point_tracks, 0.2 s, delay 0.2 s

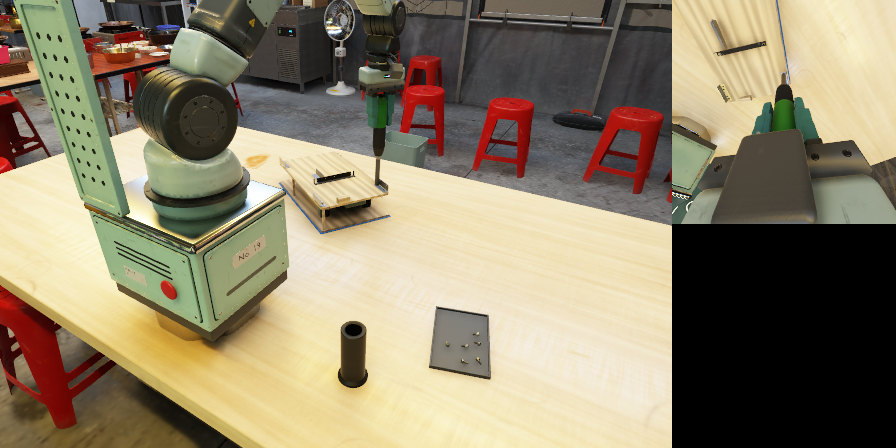R 104 -245 1070, 1 86 51, 91 -22 36, 30. Camera 579, -1 -86 -51
0: (381.0, 67.2, 1.009)
1: (369.4, 121.1, 1.061)
2: (387.8, 118.2, 1.079)

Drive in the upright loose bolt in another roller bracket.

0: (380.8, 62.5, 1.002)
1: (374.8, 116.1, 1.060)
2: (382.4, 114.9, 1.068)
